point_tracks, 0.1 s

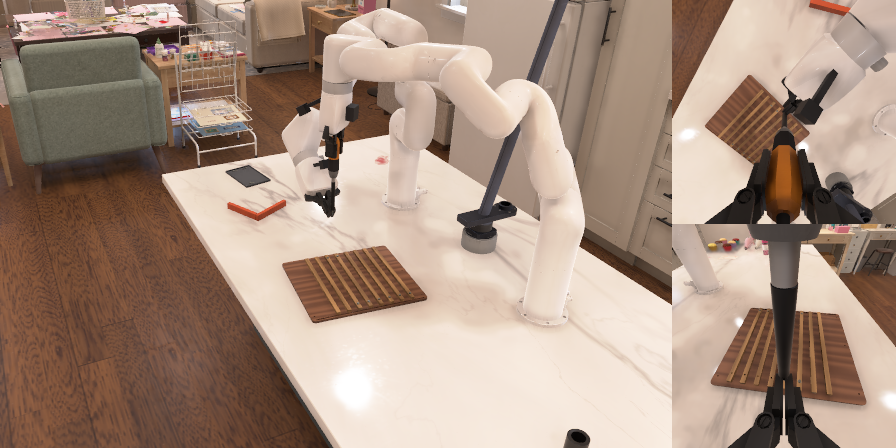R -21 -46 1806, 39 82 -42, -89 21 -41, 2. L -5 -202 1693, -5 87 49, 41 -43 80, 27. Camera 1740, 2 -87 -49
0: (311.4, 172.2, 1.857)
1: (331.0, 205.7, 1.811)
2: (323.9, 207.3, 1.802)
10: (335.5, 100.6, 1.635)
11: (336.9, 142.3, 1.712)
12: (329.4, 148.2, 1.675)

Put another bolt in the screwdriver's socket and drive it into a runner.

0: (311.4, 172.2, 1.857)
1: (330.7, 205.8, 1.810)
2: (324.2, 207.2, 1.802)
10: (335.8, 100.7, 1.634)
11: (336.6, 144.2, 1.700)
12: (330.5, 146.1, 1.687)
